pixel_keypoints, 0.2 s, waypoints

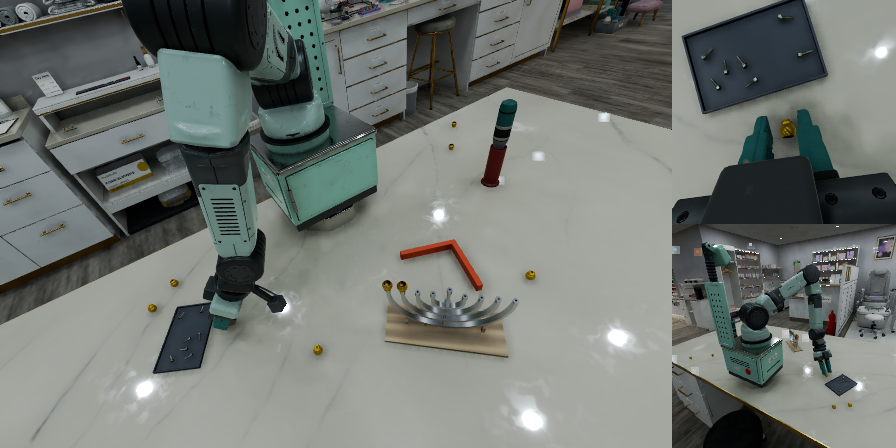R -233 192 633, -37 65 67, 7 -70 71, 27. Camera 1330, -15 -72 -68

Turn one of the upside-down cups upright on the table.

R408596513385651501393621501
